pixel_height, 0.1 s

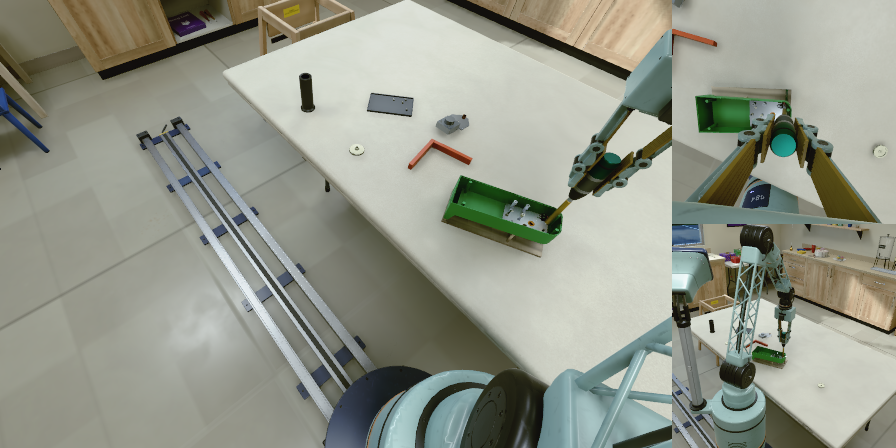R 490 454 404, 0 100 0, 85 0 -52, 33. Base. Head 2 57. Camera 664, 0 84 55, 100 0 0

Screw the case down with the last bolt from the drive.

R590179205500500500468 B500500500
